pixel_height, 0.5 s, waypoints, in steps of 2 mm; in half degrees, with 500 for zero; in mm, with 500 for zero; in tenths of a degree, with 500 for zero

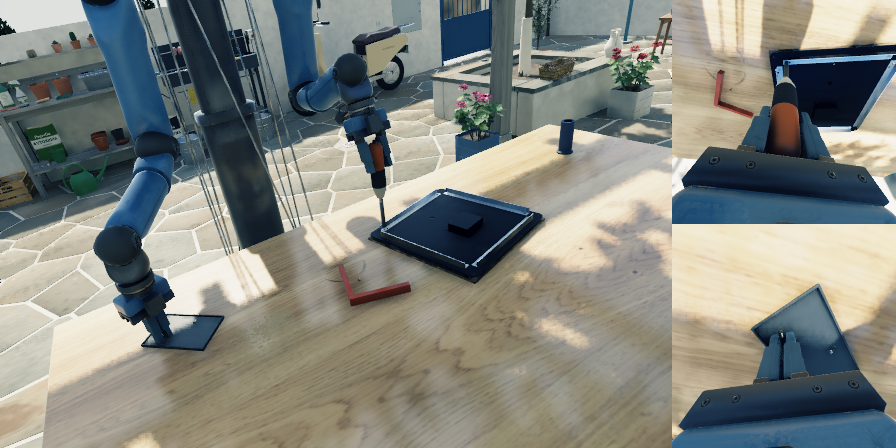R -462 566 647, 0 100 0, 58 0 81, 8. L 41 382 936, 16 95 -26, 88 -2 47, 39. Base. Camera 1342, -8 49 87, 99 16 0

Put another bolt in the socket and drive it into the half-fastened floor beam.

R162334387500500501492 L377164481500500500491 B500500500
